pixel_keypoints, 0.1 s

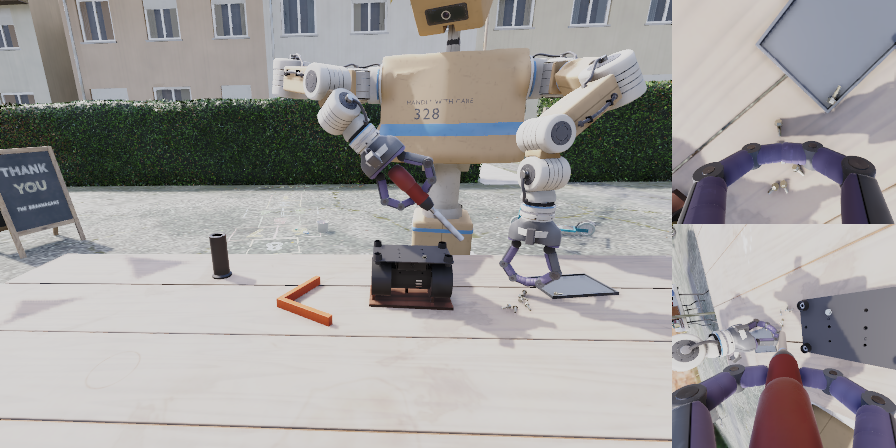R 170 -50 706, 70 71 6, -66 61 43, 23, tips 0 -20 130, 0 19 130. L 396 130 737, 2 96 28, 76 17 -62, 0, tips 0 3 129, 0 -5 129. Base. Camera 366, -2 -96 -28

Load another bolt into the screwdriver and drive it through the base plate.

R543395500589454505579467496t500513493i500478486 L696510500t500488491i500519487
